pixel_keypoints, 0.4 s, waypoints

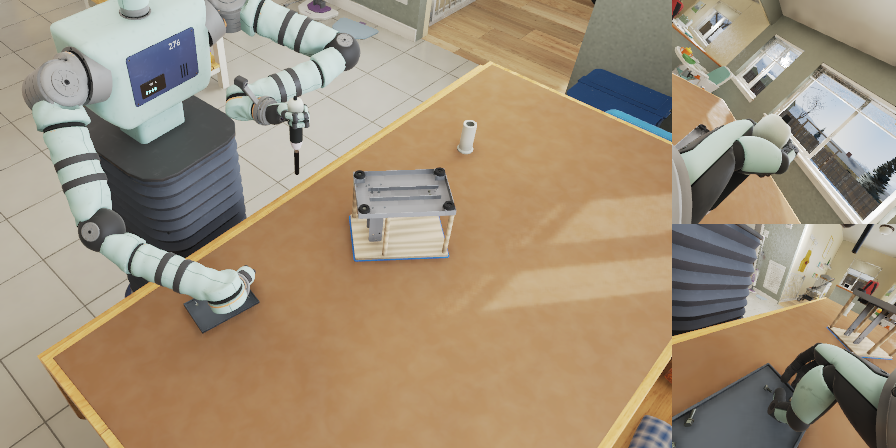R -231 151 1394, -30 47 83, 57 -61 55, 3, tips 14 28 90, 15 51 92, 5 36 62. L -75 -200 1233, 26 61 -75, -96 21 -16, 0, tips 31 -54 86, 16 -29 61, 4 -28 60. Base. Camera 1892, 1 -69 -72

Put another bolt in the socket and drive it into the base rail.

R408572517397605517402599514t500500500i500500500m500500500 L452315499459356500468353500t498491494i501491479m500489486 B500500500
